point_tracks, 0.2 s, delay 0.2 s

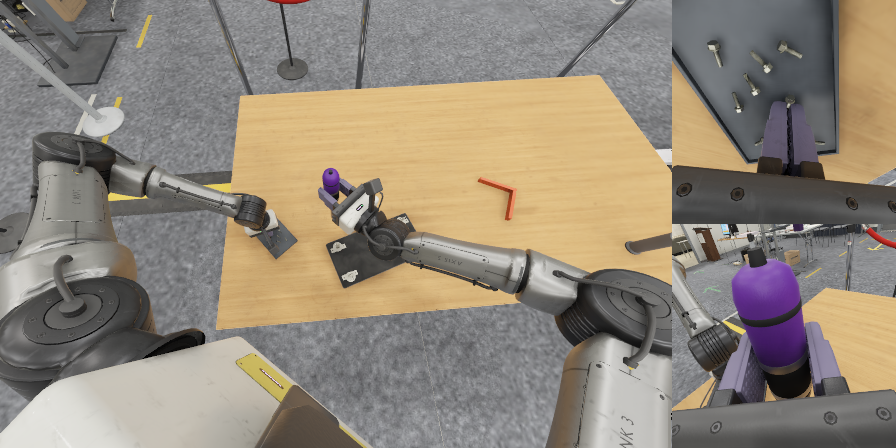R -12 -81 514, -72 -65 25, 69 -67 26, 36. L -234 23 772, -2 32 95, -94 32 -12, 2. Base. Head 34 68. Camera 1503, 0 -37 -93
0: (369.2, 221.6, 0.484)
1: (320.9, 195.7, 0.507)
2: (338.0, 180.3, 0.521)
10: (256.0, 217.6, 0.659)
11: (264.0, 230.6, 0.771)
12: (270.1, 228.6, 0.773)
base: (0.000, 0.000, 0.000)
head: (0.592, 1.195)

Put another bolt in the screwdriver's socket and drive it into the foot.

0: (369.4, 221.4, 0.483)
1: (326.6, 190.4, 0.511)
2: (332.8, 184.8, 0.516)
10: (253.6, 214.6, 0.640)
11: (262.7, 228.6, 0.752)
12: (268.5, 226.6, 0.754)
